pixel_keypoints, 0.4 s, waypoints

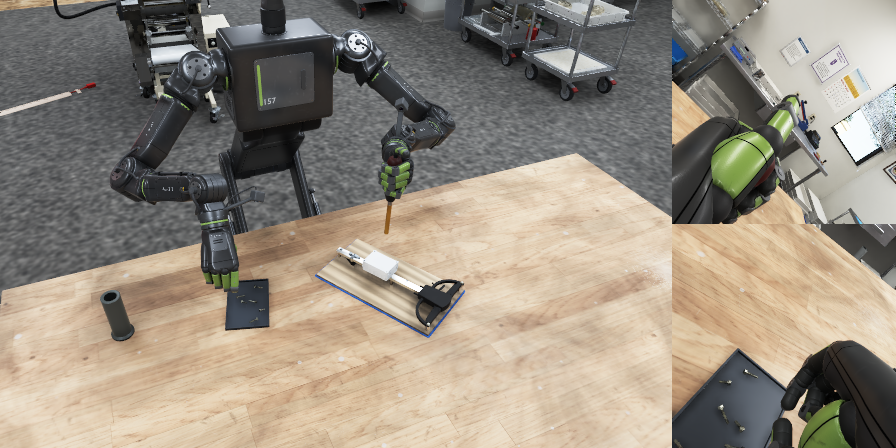R -227 138 1183, 4 79 61, 24 59 -77, 1, tips 17 35 106, 18 59 108, 7 43 74, -10 40 66, -21 39 59. L 76 -103 1094, -74 33 -59, -67 -43 61, 0, tips 66 -95 79, 21 -43 79, 5 -37 74, -11 -37 73, -29 -51 78. Base. Camera 907, 1 -79 -62

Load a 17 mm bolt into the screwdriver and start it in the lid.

R400546534415604524413610529t500500500i500499500m500500500r500500500l500500500 L574401500532421500539426500t498499501i500500496m500499496r500499497l500500499 B500500500
